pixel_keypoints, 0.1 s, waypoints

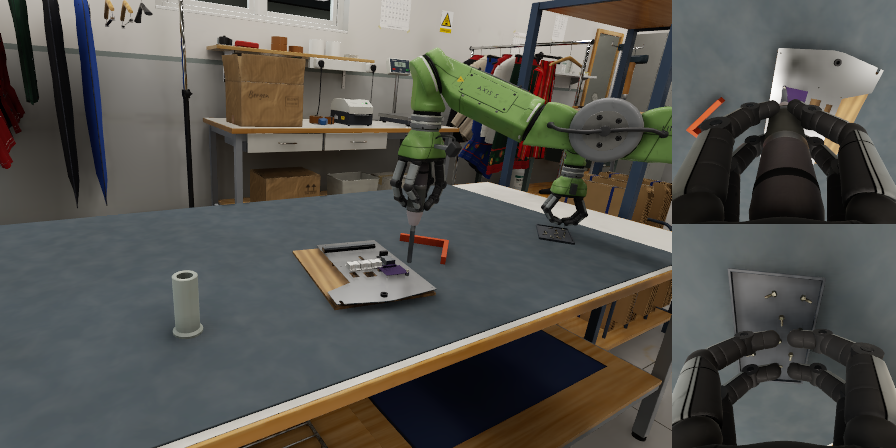R 694 1 1298, -7 96 28, 97 14 -22, 6, tips 18 -11 131, 18 11 131, -18 11 131, -18 -11 131. L 167 -44 872, -5 95 31, -85 12 -52, 7, tips 20 10 144, 18 -12 144, -18 -13 144, -18 15 145. Base. Camera 404, 6 -95 -31

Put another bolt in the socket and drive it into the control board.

R731442500715498500729500499t500500500i500500500m500501501r500500500 L586379499575467502583465498t498485493i500525487m500525486r500474486 B500500500
